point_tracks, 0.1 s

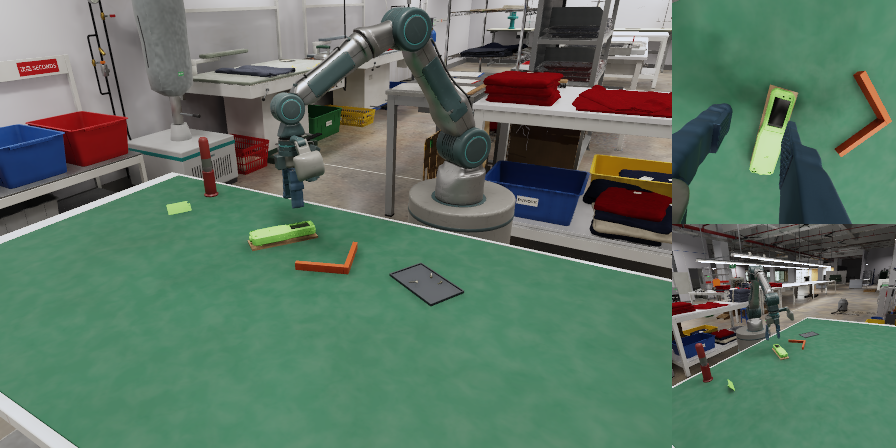R -104 -57 1260, 7 93 35, 37 30 -88, 62. Base. Camera 588, -2 -90 -43
0: (291.5, 157.8, 1.218)
1: (291.8, 197.9, 1.296)
2: (300.8, 205.9, 1.224)
base: (0.000, 0.000, 0.000)

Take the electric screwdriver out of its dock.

0: (291.2, 154.7, 1.218)
1: (291.5, 194.9, 1.296)
2: (300.5, 202.8, 1.224)
